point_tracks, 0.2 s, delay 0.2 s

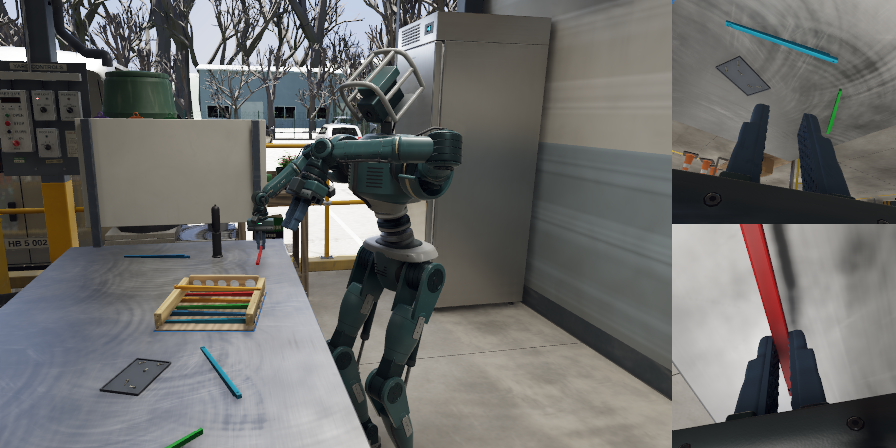R -322 97 2102, -1 98 20, -100 1 -9, 10. L -116 2 1241, -43 90 -11, 59 19 -78, 24. Base. Camera 1387, 1 -97 -22
0: (259.5, 218.1, 2.077)
1: (263.7, 245.5, 2.103)
2: (256.7, 245.6, 2.100)
10: (309.7, 181.8, 1.254)
11: (293.7, 225.3, 1.224)
12: (284.7, 222.1, 1.258)
base: (0.000, 0.000, 0.000)

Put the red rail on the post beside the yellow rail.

0: (249.6, 212.1, 1.995)
1: (252.9, 240.5, 2.023)
2: (248.0, 240.9, 2.016)
10: (309.6, 181.8, 1.254)
11: (293.6, 225.4, 1.224)
12: (284.7, 222.2, 1.258)
